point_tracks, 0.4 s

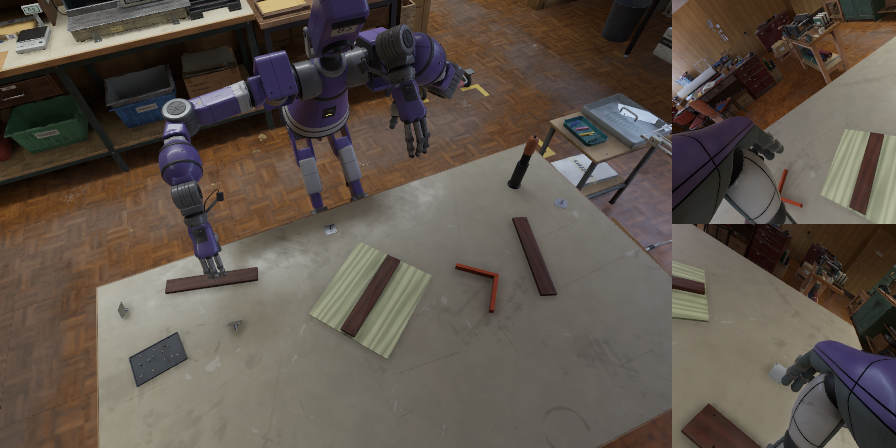R -350 110 1178, 10 59 80, 27 76 -60, 75, tips 15 2 125, 21 92 126, 4 92 126, -12 93 122. L 170 -217 993, 5 61 79, -37 -72 59, 96, tips 15 12 123, 21 -106 124, 4 -106 125, -13 -107 122. Base. Camera 1119, -5 -61 -79
0: (204.3, 237.1, 1.082)
1: (217.4, 247.0, 1.207)
2: (220.5, 272.7, 1.150)
3: (0.015, 0.002, 0.125)
4: (0.021, 0.092, 0.126)
5: (0.004, 0.092, 0.126)
6: (-0.012, 0.093, 0.122)
10: (406.3, 96.5, 0.899)
11: (391.6, 124.3, 1.027)
12: (412.9, 151.6, 0.959)
13: (0.015, 0.012, 0.123)
14: (0.021, -0.106, 0.124)
15: (0.004, -0.106, 0.125)
16: (-0.013, -0.107, 0.122)
base: (0.000, 0.000, 0.000)

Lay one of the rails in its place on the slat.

0: (180.8, 247.3, 1.106)
1: (197.9, 257.1, 1.227)
2: (196.8, 280.8, 1.175)
3: (0.015, 0.010, 0.124)
4: (0.021, 0.088, 0.126)
5: (0.004, 0.089, 0.125)
6: (-0.012, 0.092, 0.122)
10: (406.3, 96.5, 0.899)
11: (391.7, 124.3, 1.027)
12: (413.0, 151.6, 0.959)
